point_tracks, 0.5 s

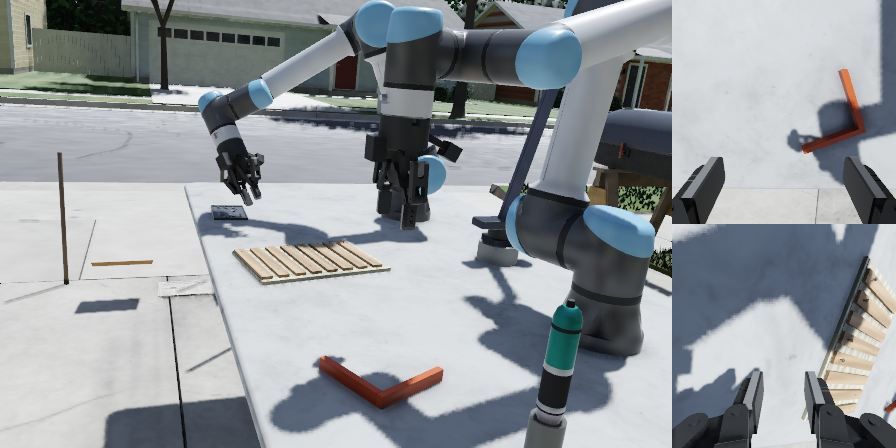R -226 -79 1526, 41 90 -16, 68 -41 -61, 32. L 91 -16 888, -7 96 27, 31 28 -91, 85. Camera 443, 7 -96 -26
0: (232.5, 153.2, 1.545)
1: (244.0, 197.4, 1.542)
2: (255.5, 188.6, 1.510)
10: (402.5, 134.5, 0.856)
11: (408.9, 221.9, 0.840)
12: (381.1, 204.2, 0.936)

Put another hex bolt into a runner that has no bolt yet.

0: (229.6, 144.8, 1.605)
1: (227.1, 188.8, 1.603)
2: (245.5, 185.8, 1.602)
10: (402.5, 134.4, 0.856)
11: (409.0, 221.8, 0.840)
12: (381.1, 204.2, 0.936)
